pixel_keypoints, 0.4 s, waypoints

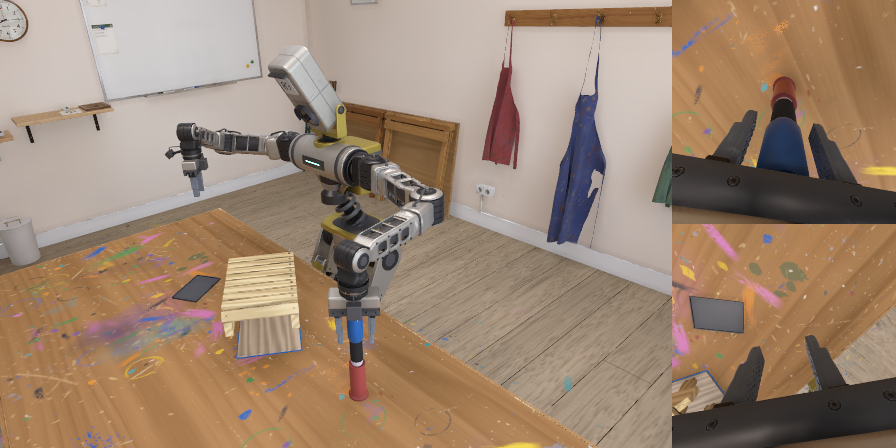R -484 -118 1715, 6 91 42, 0 -42 91, 46. L 45 257 1103, 6 91 41, 100 -3 -6, 58. Base. Camera 868, -6 -91 -42

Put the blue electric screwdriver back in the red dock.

R357400500360454500365444500 L517588492536656492501657492 B499500500
